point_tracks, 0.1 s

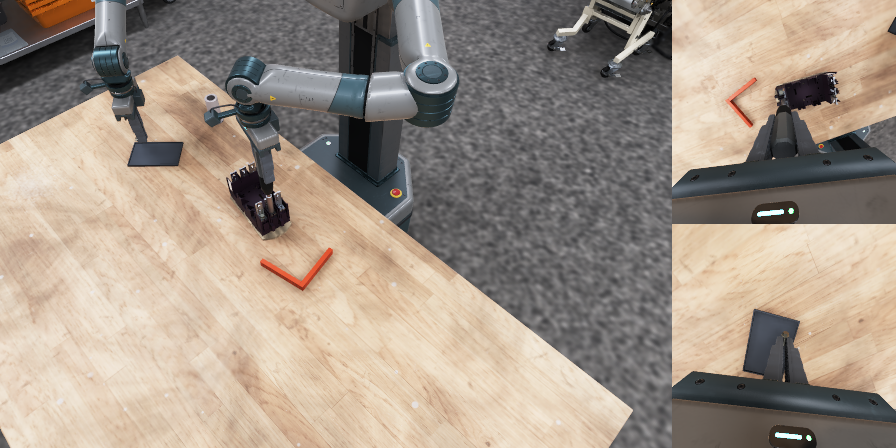R -571 -257 1465, 0 59 80, -13 -80 59, 5. L -163 -120 1151, 1 58 81, -49 -71 51, 29. Base. Camera 1083, 0 -59 -81
0: (127.6, 103.7, 1.369)
1: (140.6, 138.7, 1.458)
2: (141.5, 132.8, 1.473)
10: (257.2, 133.4, 1.054)
11: (260.1, 164.5, 1.164)
12: (268.9, 178.3, 1.139)
base: (0.000, 0.000, 0.000)

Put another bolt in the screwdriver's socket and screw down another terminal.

0: (127.8, 92.8, 1.320)
1: (143.8, 129.7, 1.408)
2: (143.2, 125.3, 1.420)
10: (257.3, 133.5, 1.054)
11: (262.7, 168.6, 1.156)
12: (266.3, 174.3, 1.146)
